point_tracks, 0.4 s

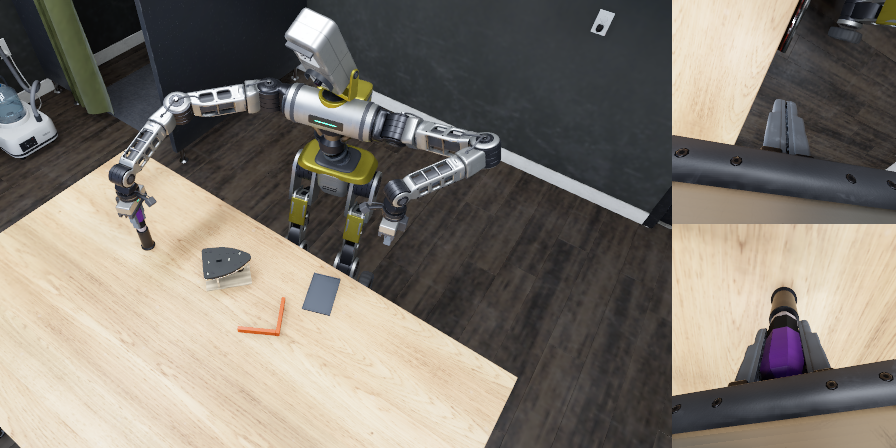R -657 -11 1701, -5 64 76, -18 75 -64, 32. L 158 49 1553, -5 64 77, 35 -71 61, 0. Base. Camera 2222, 5 -64 -76
0: (128.8, 194.9, 1.609)
1: (141.5, 213.9, 1.717)
2: (134.9, 225.4, 1.684)
10: (392.0, 213.3, 1.461)
11: (387.8, 236.7, 1.559)
12: (385.8, 241.5, 1.546)
base: (0.000, 0.000, 0.000)

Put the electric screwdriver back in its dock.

0: (129.2, 195.1, 1.610)
1: (142.9, 212.1, 1.724)
2: (134.2, 227.6, 1.679)
10: (392.1, 213.3, 1.461)
11: (388.1, 235.9, 1.561)
12: (385.6, 242.4, 1.544)
